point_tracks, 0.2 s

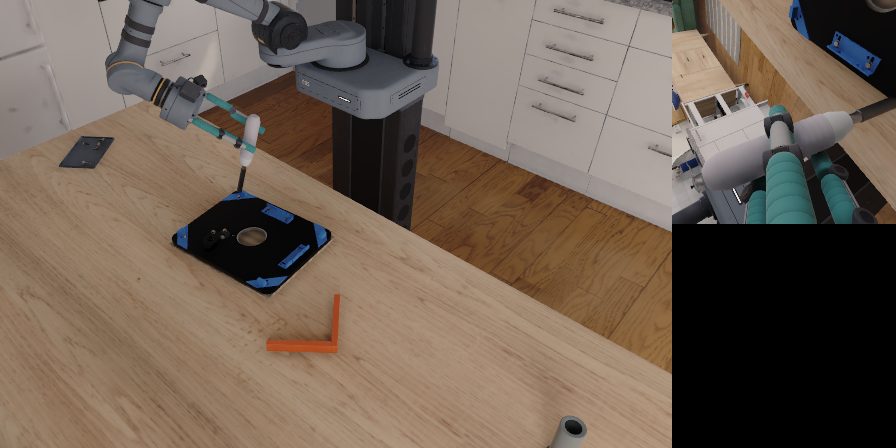R -187 -185 1324, 86 45 26, -48 87 8, 45. Base. Camera 1651, 0 -77 -64
0: (201.8, 113.3, 1.293)
1: (257.9, 127.1, 1.321)
2: (244.4, 152.8, 1.326)
base: (0.000, 0.000, 0.000)

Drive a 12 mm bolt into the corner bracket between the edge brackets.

0: (187.9, 101.8, 1.308)
1: (239.9, 124.2, 1.347)
2: (227.4, 142.5, 1.349)
